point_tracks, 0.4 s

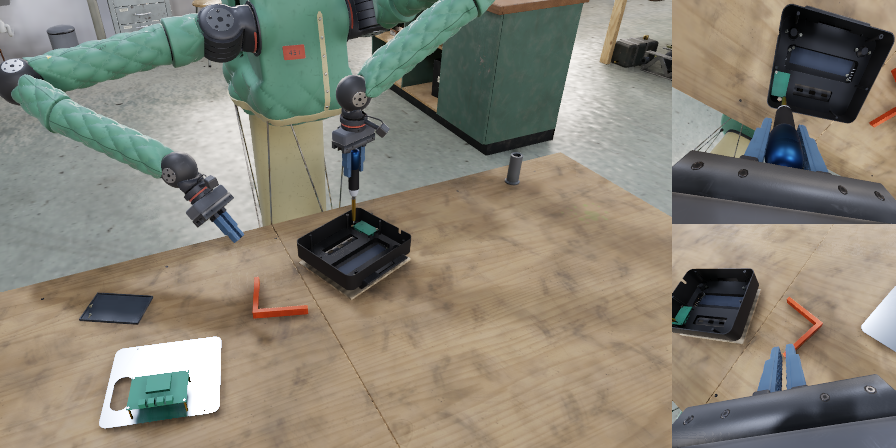R -244 28 1311, 64 76 13, -45 50 -74, 7. L 46 -145 1414, 1 82 57, -73 40 -55, 34. Camera 913, -2 -82 -57
0: (202.5, 196.9, 1.295)
1: (238.6, 231.6, 1.321)
2: (232.1, 237.3, 1.301)
10: (352.7, 126.2, 1.346)
11: (345.1, 171.6, 1.399)
12: (359.8, 164.7, 1.429)

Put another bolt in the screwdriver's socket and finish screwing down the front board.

0: (202.4, 196.3, 1.296)
1: (238.7, 230.8, 1.322)
2: (231.8, 236.9, 1.301)
10: (352.5, 127.8, 1.350)
11: (349.6, 170.9, 1.413)
12: (355.1, 168.3, 1.424)
